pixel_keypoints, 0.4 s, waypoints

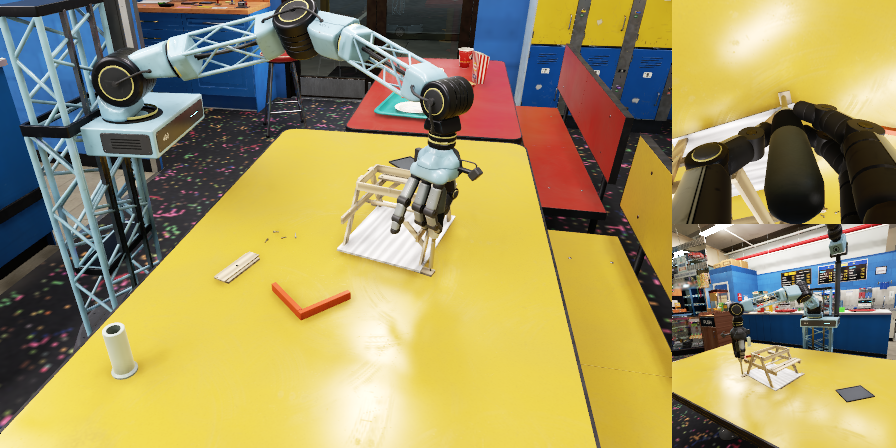R 224 -15 1196, -1 87 49, -73 32 -60, 24, tips 0 -22 175, 30 18 177, 0 26 178, -30 95 176. Base. Camera 729, -1 -87 -49

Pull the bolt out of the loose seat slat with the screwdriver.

R601416499599484496591490503t500523491i500481492m500479493 B500500500
